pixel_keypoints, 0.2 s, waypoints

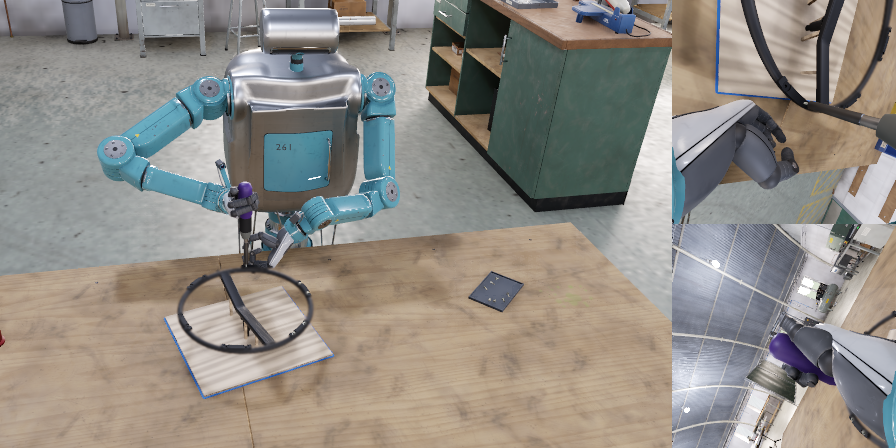R -162 -62 1598, 90 -17 -40, -27 49 -83, 0, tips 65 96 78, 21 30 77, 5 27 64. L -243 72 1775, -100 -3 3, 3 -98 -17, 4, tips 18 -33 106, 18 -61 108, 6 -43 74. Base. Camera 1093, 5 -85 -52

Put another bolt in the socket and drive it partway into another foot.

R386471500431454500428460500t499499502i501501488m501505493 L451543500405536500405545500t500500500i501500500m500500500 B500500500
